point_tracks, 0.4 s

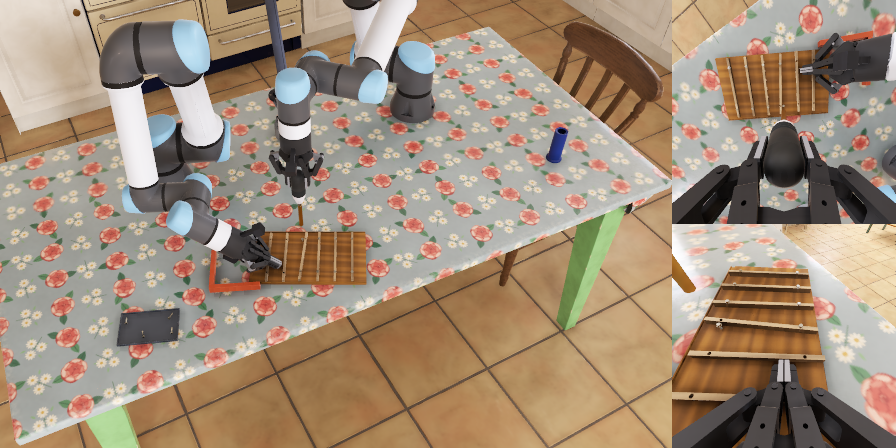R -169 100 1762, 78 42 46, 1 73 -69, 0. L -96 -113 1663, 0 71 70, -100 -6 7, 35. Camera 2151, -1 -68 -73
0: (232.7, 242.0, 1.707)
1: (271.4, 257.7, 1.769)
2: (271.0, 263.5, 1.755)
10: (294.5, 139.4, 1.579)
11: (285.8, 177.1, 1.665)
12: (307.7, 178.4, 1.661)

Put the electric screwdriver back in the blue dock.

0: (233.2, 242.6, 1.709)
1: (271.6, 258.6, 1.772)
2: (271.2, 264.3, 1.758)
10: (293.2, 124.3, 1.545)
11: (286.4, 163.7, 1.631)
12: (304.8, 164.7, 1.628)
